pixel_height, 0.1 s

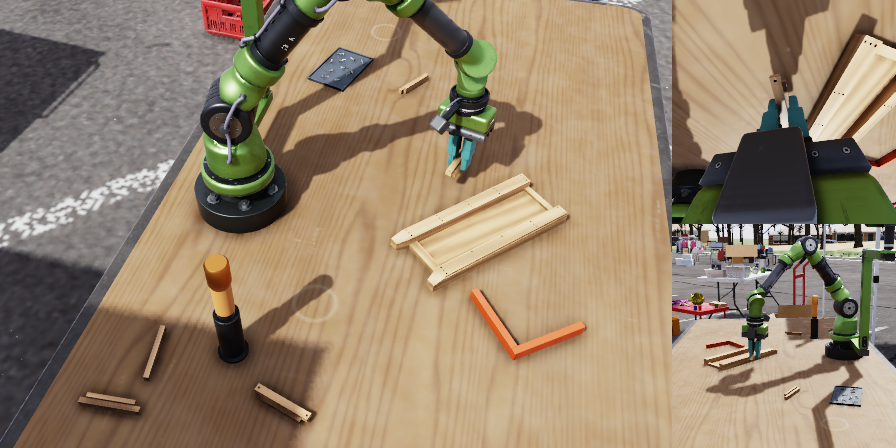R 247 833 922, 3 100 -4, 85 -5 -52, 15. Camera 888, 1 74 67, 100 -1 0

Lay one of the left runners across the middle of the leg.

R466170055498470500492
